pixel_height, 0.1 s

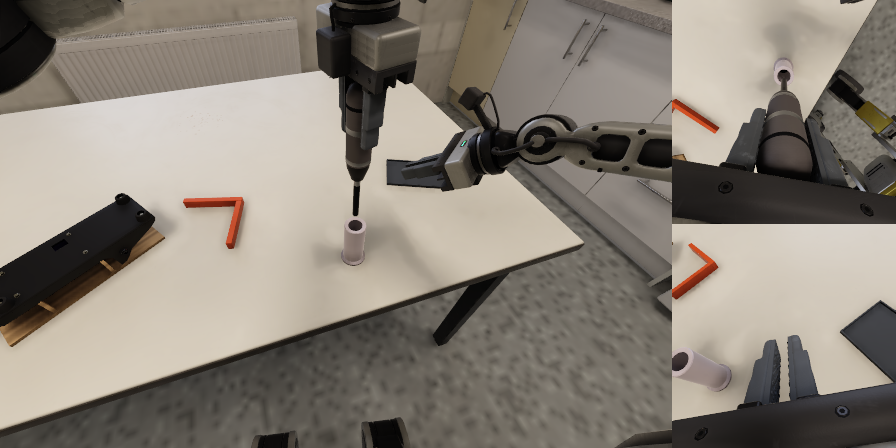R 140 349 422, -66 61 44, 55 0 83, 9. L 29 202 324, 2 100 0, 51 -1 -86, 35. Base. Head -6 50. Camera 489, 0 77 64, 100 0 0

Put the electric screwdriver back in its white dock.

R410169140500500500501 L358136274500500500490 B500500500
